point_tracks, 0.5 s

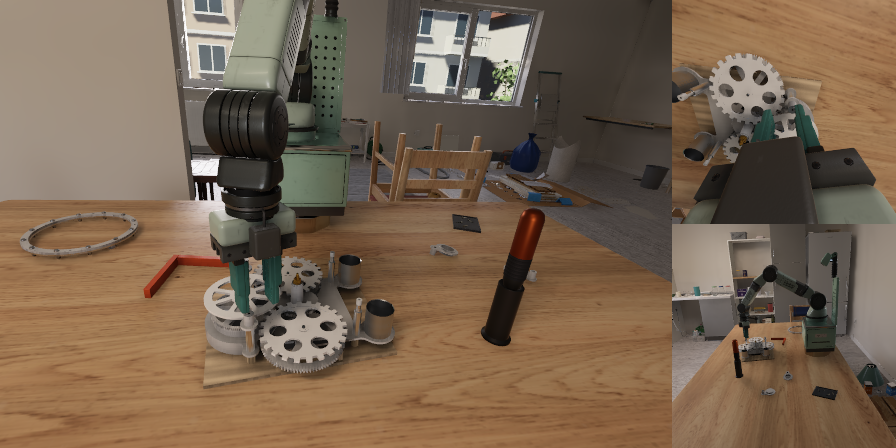R -106 97 460, -4 92 38, -83 18 -53, 31. Camera 1158, 6 -92 -40
0: (252.0, 211.6, 0.415)
1: (273.8, 289.6, 0.474)
2: (237.7, 300.4, 0.447)

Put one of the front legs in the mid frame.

0: (334.8, 192.4, 0.455)
1: (344.2, 266.8, 0.513)
2: (316.2, 274.3, 0.489)
